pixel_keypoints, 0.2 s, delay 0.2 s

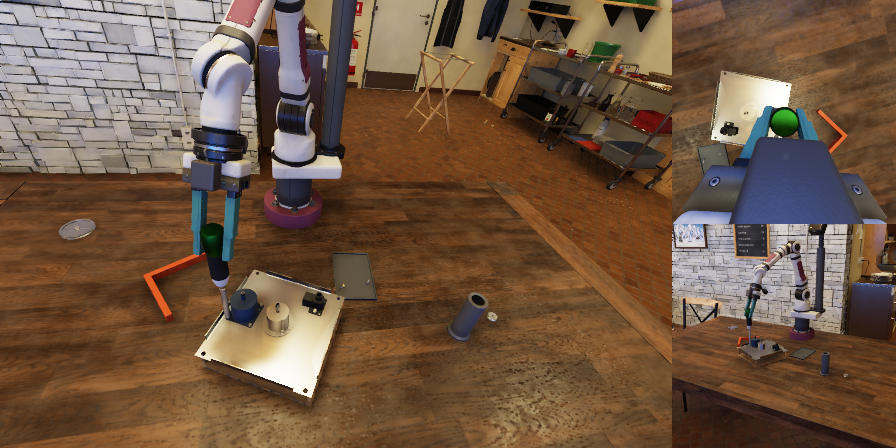R -184 37 466, -16 94 30, -98 -20 8, 34. Camera 1329, 11 -77 -62

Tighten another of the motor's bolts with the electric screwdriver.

R379421498382540505369536499
